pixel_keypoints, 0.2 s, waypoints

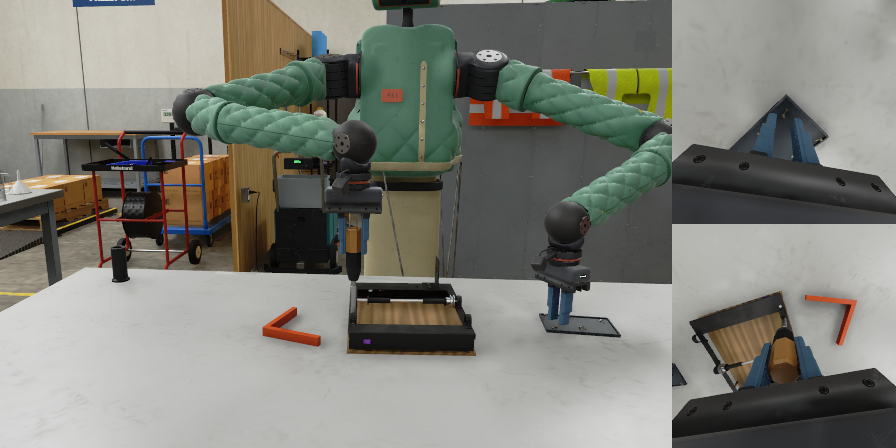R 35 47 1092, 0 98 19, -99 -2 10, 31. L 481 200 1176, 0 98 20, -36 -19 91, 22. Camera 475, 0 -98 -21

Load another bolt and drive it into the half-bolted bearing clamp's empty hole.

R517448501526537501506536500 L724557500
